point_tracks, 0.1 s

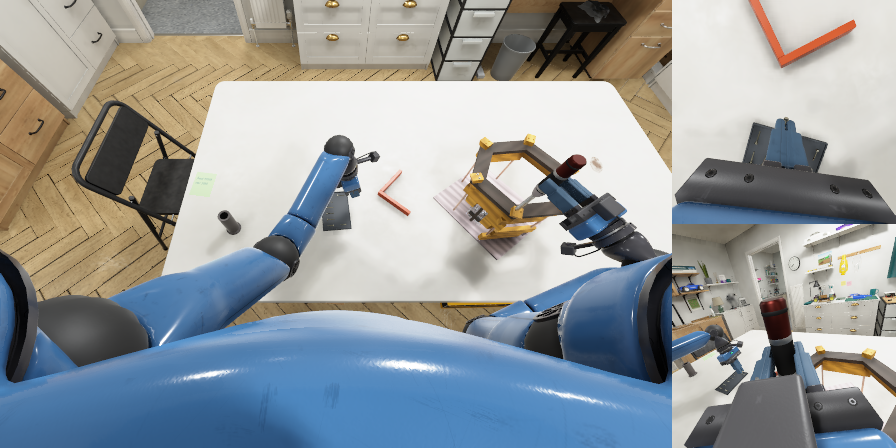R 471 -90 585, -51 -78 36, 86 -46 22, 29. L 61 -103 889, 24 38 89, 20 88 -43, 2. Base. Head 0 64. Camera 826, 0 -44 -90
0: (601.4, 224.9, 0.542)
1: (545.3, 186.5, 0.580)
2: (560.9, 176.7, 0.591)
10: (346.4, 171.6, 0.782)
11: (354.4, 194.5, 0.884)
12: (352.9, 189.0, 0.894)
base: (0.000, 0.000, 0.000)
head: (0.001, 1.119)

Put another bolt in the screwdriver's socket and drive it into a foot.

0: (600.4, 225.2, 0.544)
1: (548.9, 184.2, 0.587)
2: (555.2, 180.3, 0.591)
10: (354.4, 171.4, 0.768)
11: (370.4, 191.4, 0.863)
12: (368.8, 186.3, 0.872)
head: (0.004, 1.119)
